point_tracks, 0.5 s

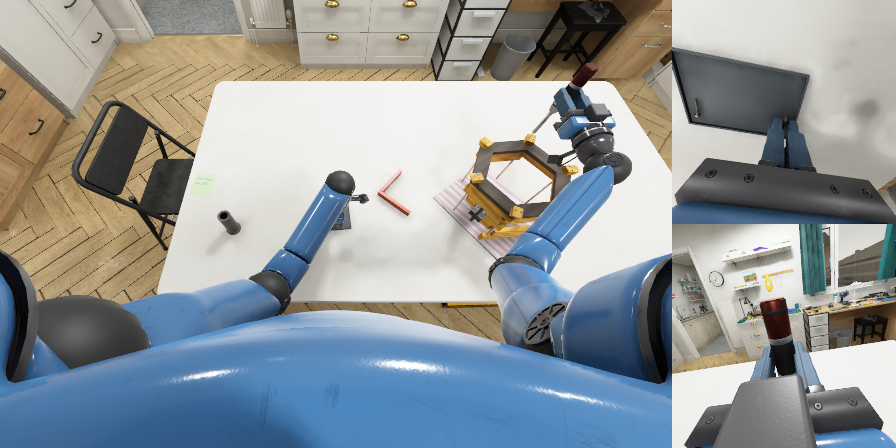R 580 -321 675, -1 -91 42, 100 -1 0, 30. L -20 -1 893, -14 44 89, 9 90 -43, 8. Base. Head 0 64. Camera 826, 0 -44 -90
0: (586.6, 131.4, 0.625)
1: (557.7, 94.4, 0.675)
2: (577.5, 94.3, 0.675)
10: (333.9, 204.4, 0.787)
11: (329.2, 226.6, 0.887)
12: (328.6, 218.9, 0.899)
base: (0.000, 0.000, 0.000)
head: (0.001, 1.119)

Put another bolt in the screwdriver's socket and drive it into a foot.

0: (585.9, 131.9, 0.627)
1: (562.9, 95.1, 0.677)
2: (570.9, 95.1, 0.677)
10: (333.9, 203.5, 0.790)
11: (329.3, 225.9, 0.890)
12: (328.6, 218.0, 0.903)
head: (0.004, 1.119)
